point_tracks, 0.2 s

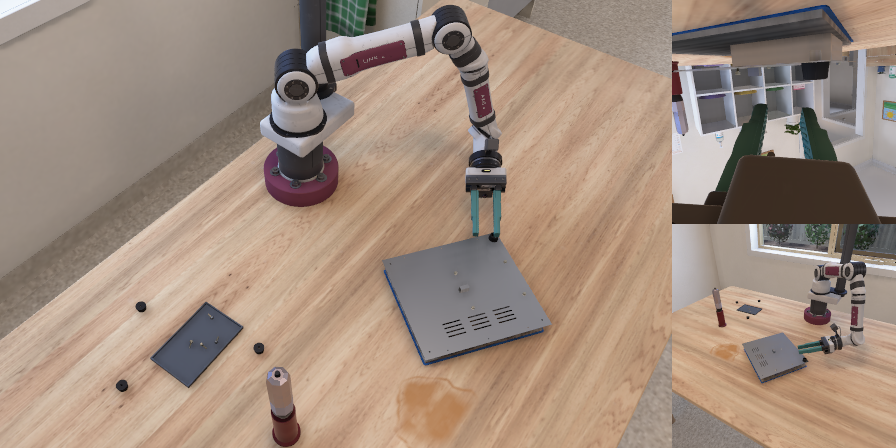R 301 12 1168, -11 88 -46, 98 2 -19, 29. Camera 986, 1 -63 -77
0: (484.6, 178.2, 1.224)
1: (472.7, 228.6, 1.173)
2: (497.9, 229.1, 1.164)

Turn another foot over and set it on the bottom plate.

0: (481.4, 182.9, 1.212)
1: (463.1, 231.0, 1.160)
2: (488.3, 231.0, 1.140)
